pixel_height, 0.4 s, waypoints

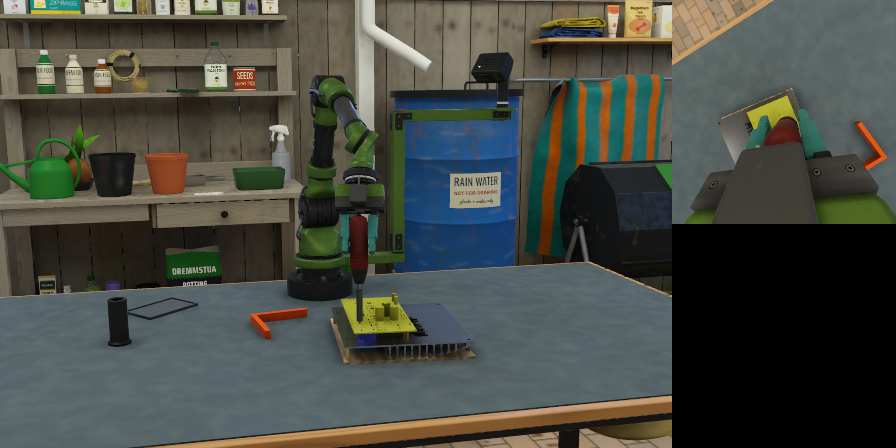R 40 296 1431, -5 91 -42, -99 0 12, 40. Camera 510, 0 17 99, 100 1 0

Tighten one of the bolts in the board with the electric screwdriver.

R358248210501500500460
